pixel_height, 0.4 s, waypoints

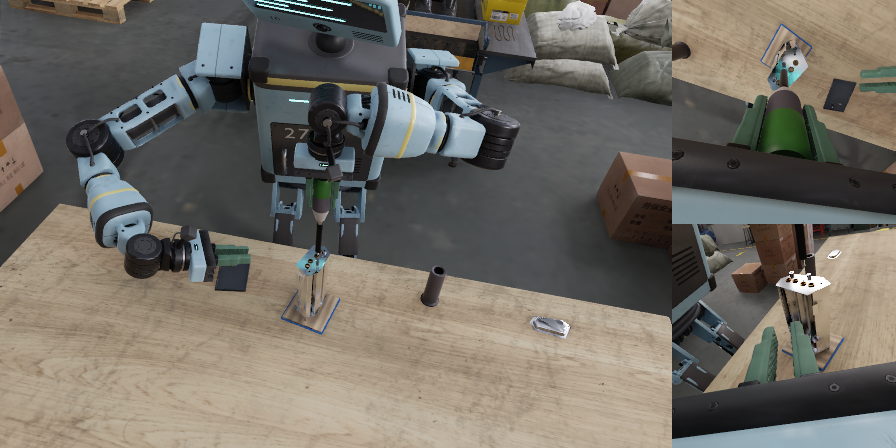R -140 812 772, 91 25 32, 33 0 -94, 16. L 22 654 782, 0 100 0, -100 0 4, 36. Base. Camera 1007, 5 67 74, 100 -8 0

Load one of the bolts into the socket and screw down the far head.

R243254195 L320202346500500500491 B500500500
